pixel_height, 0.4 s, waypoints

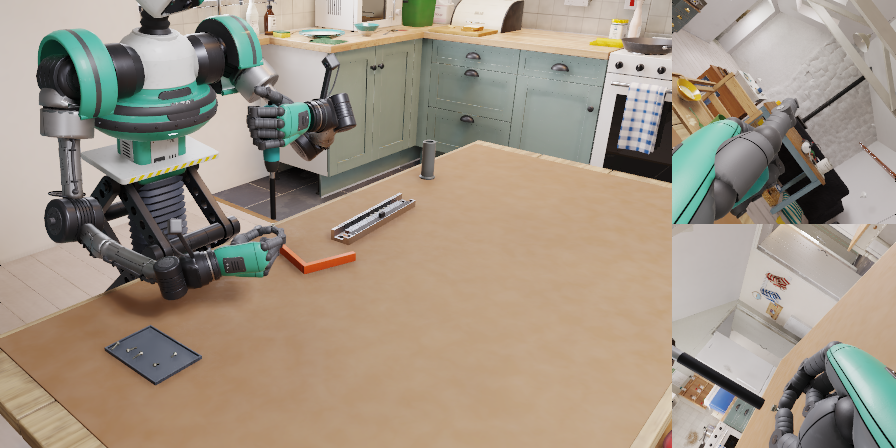R -113 513 1130, 50 -17 85, 86 -4 -51, 0, tips 17 40 106, 19 52 108, 7 45 63, -10 43 56, -22 41 51. L -175 283 1129, -100 -5 -6, -6 3 100, 0, tips 65 -96 79, 22 -46 82, 5 -44 82, -11 -38 79, -29 -51 78. Base. Camera 658, 0 41 91, 100 -1 0

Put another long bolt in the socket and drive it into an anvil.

R275224150500493500501t502514492i504484486m500500500r500500500l501499501 L237111376500500499500t500500500i500499497m500499497r500497498l500499501 B500500500
